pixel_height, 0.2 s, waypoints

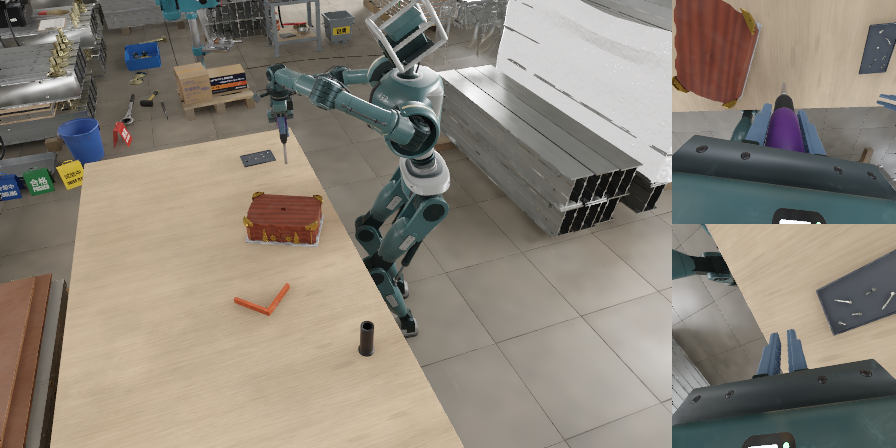R -249 1081 1911, 16 98 -14, -98 14 -13, 11. L -214 870 1587, 0 100 0, -7 0 100, 35. Base. Camera 1185, -1 65 76, 100 2 0

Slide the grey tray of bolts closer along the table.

R277140074507483513500 L282127316500500500465 B500500500
